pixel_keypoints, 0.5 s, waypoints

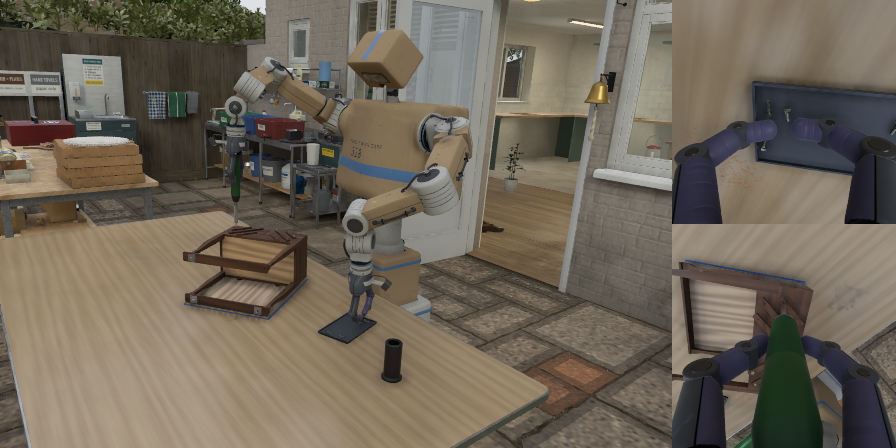R -322 -136 1631, -7 95 29, 17 -28 95, 23, tips 0 -19 145, 0 20 146. L 72 258 1401, 3 92 39, -49 36 -79, 11, tips 0 14 130, 0 -13 130. Base. Camera 654, 4 -96 -28

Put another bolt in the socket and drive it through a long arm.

R399381501397438506400435497t500526488i500459476 L524581500521643498528633502t500500500i500500500 B500500500
